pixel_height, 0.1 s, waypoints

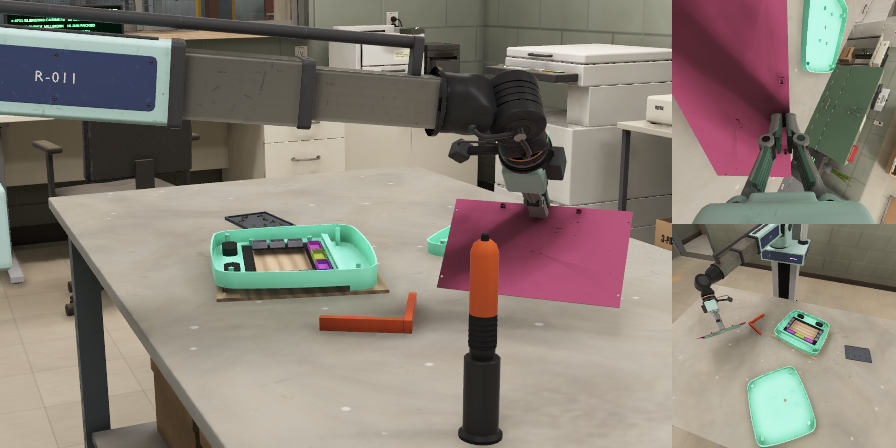R 283 298 1348, 29 68 67, 28 -73 62, 5. Base. Camera 473, 0 23 97, 100 1 0

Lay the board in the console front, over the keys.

R489193178500464500495 B500500500
